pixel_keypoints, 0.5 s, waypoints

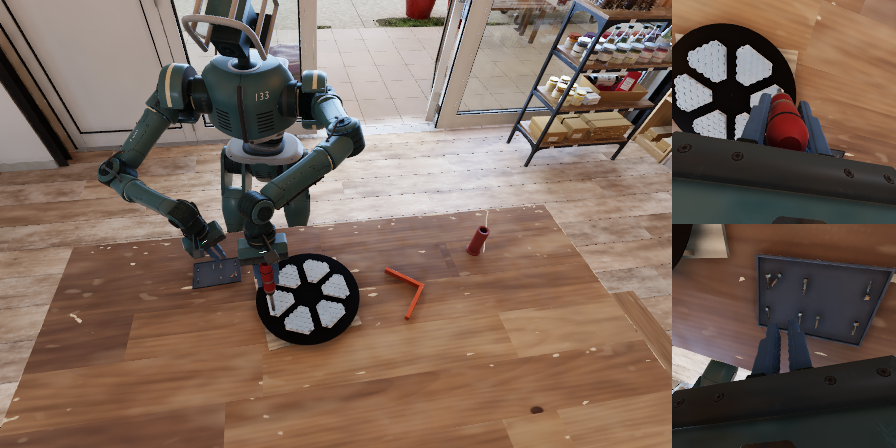R -364 100 1120, 23 60 77, -84 52 -16, 10. L -167 137 883, 2 83 56, -98 14 -17, 30. Base. Camera 983, 4 -66 -75

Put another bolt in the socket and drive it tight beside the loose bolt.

R374513522387547519377550519 L425523499428582502436580497 B500500500
